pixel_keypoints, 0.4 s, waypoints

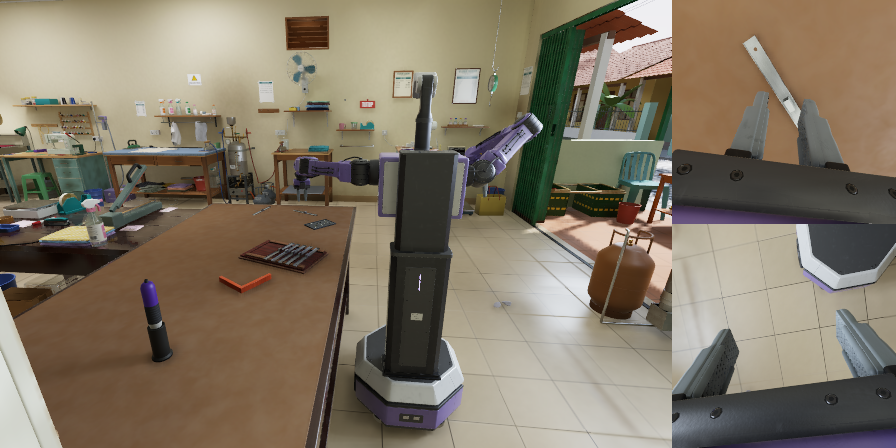R 709 -151 1669, -4 99 -11, -99 -3 10, 94. L -205 -151 1965, -3 91 42, 97 -7 22, 30. Base. Camera 581, 0 -95 -33

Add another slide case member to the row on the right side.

R636421499648455499625454500 L465443508466469515460472503 B500500500
